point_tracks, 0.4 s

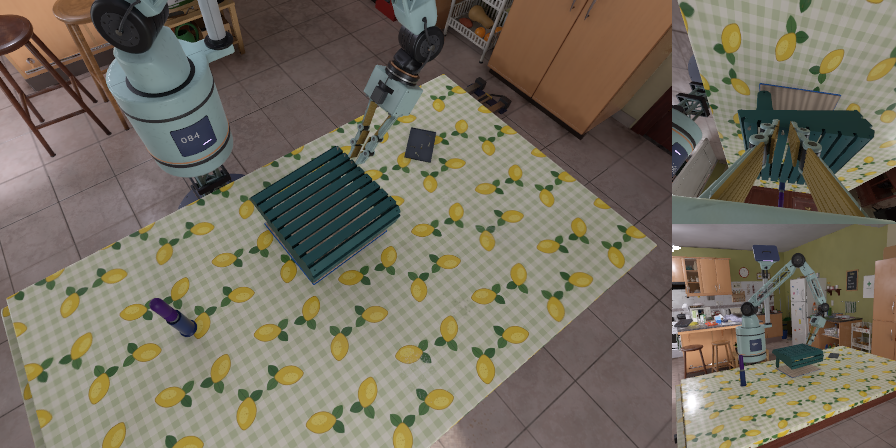R 68 -207 1098, -40 71 58, 63 68 -39, 20. Base. Camera 1050, 0 -50 -87
0: (377.4, 117.0, 1.028)
1: (353.7, 148.5, 1.106)
2: (362.6, 156.7, 1.090)
base: (0.000, 0.000, 0.000)

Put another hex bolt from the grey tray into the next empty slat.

0: (387.6, 111.7, 1.057)
1: (363.3, 145.0, 1.122)
2: (374.6, 151.8, 1.115)
